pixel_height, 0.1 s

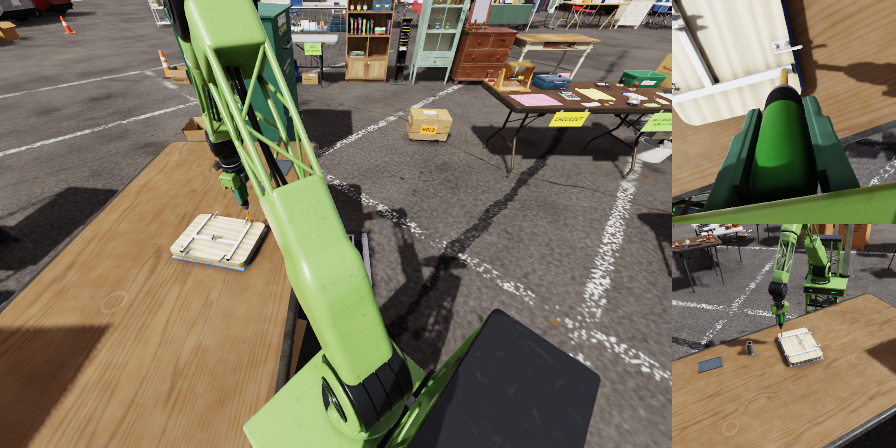R -356 620 754, 0 100 0, 21 0 98, 33. Base. Camera 790, 0 71 71, 100 0 0

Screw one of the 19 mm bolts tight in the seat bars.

R243199167500500500468
